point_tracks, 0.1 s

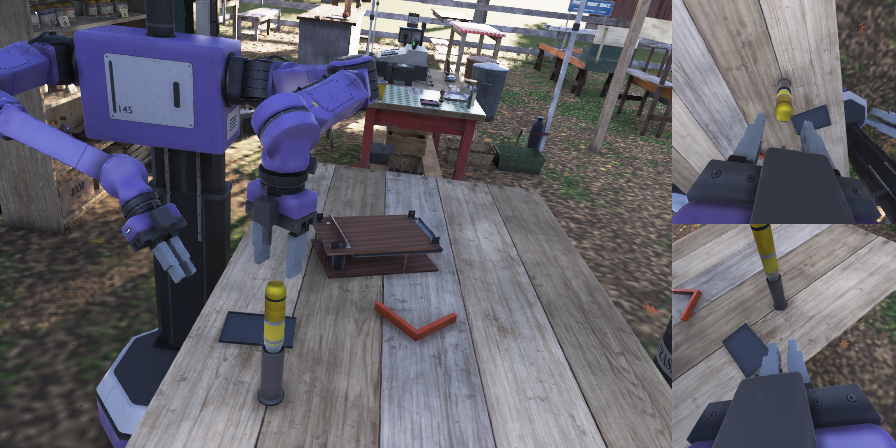R -277 86 922, 55 84 -6, -57 32 -76, 14. L -89 56 778, -10 89 44, -83 -32 45, 52. Base. Camera 685, 10 -89 -45
0: (147.1, 215.4, 0.929)
1: (189.2, 267.2, 0.935)
2: (174.5, 274.4, 0.909)
10: (281.4, 187.5, 0.725)
11: (259.0, 251.9, 0.794)
12: (295.5, 268.5, 0.762)
base: (0.000, 0.000, 0.000)

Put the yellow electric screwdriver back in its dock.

done
